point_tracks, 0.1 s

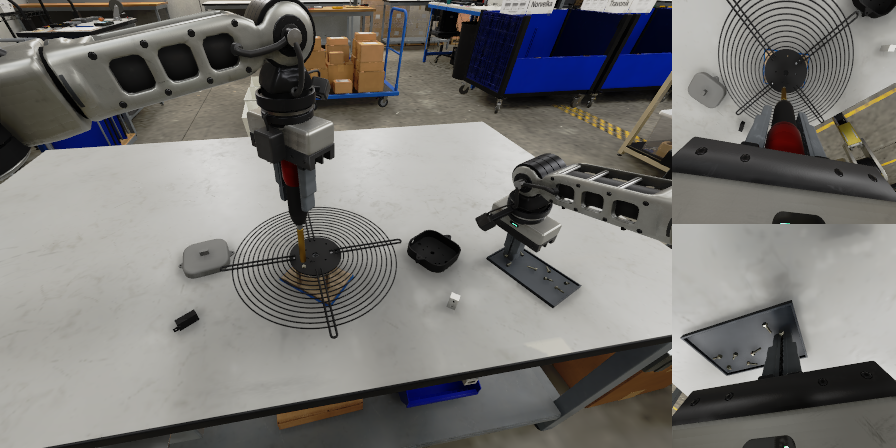R 383 63 636, 20 69 69, -44 -57 69, 2. L -59 -41 439, 0 76 65, 77 41 -49, 35. Base. Head 0 40. Camera 1233, 0 -77 -64
0: (524.5, 212.4, 0.553)
1: (514.8, 255.1, 0.628)
2: (506.3, 248.7, 0.643)
10: (287.3, 115.6, 0.361)
11: (309.2, 202.3, 0.425)
12: (283.5, 189.1, 0.452)
base: (0.000, 0.000, 0.000)
head: (0.000, 0.697)

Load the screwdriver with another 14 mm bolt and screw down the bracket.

0: (524.2, 213.4, 0.554)
1: (514.4, 255.8, 0.630)
2: (506.4, 249.8, 0.644)
10: (287.3, 114.5, 0.360)
11: (306.7, 200.3, 0.427)
12: (285.6, 189.5, 0.449)
base: (0.000, 0.000, -0.001)
head: (-0.002, 0.697)
